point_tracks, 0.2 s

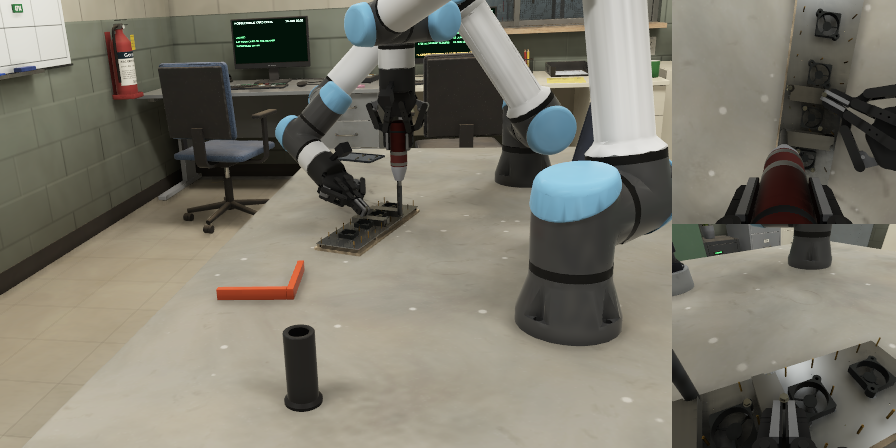R 51 -39 1456, 57 65 -50, -77 23 -59, 2. L 133 -183 1431, 5 95 31, -93 -6 35, 36. Camera 463, -5 -95 -31
0: (326.9, 171.2, 1.516)
1: (362.0, 203.8, 1.463)
2: (354.4, 206.0, 1.450)
10: (396.0, 80.7, 1.393)
11: (384.8, 137.4, 1.440)
12: (410.1, 137.9, 1.421)

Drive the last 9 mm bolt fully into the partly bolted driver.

0: (327.0, 171.7, 1.517)
1: (361.9, 204.5, 1.464)
2: (354.6, 206.7, 1.452)
10: (396.4, 81.2, 1.393)
11: (387.3, 137.9, 1.439)
12: (408.4, 138.3, 1.423)
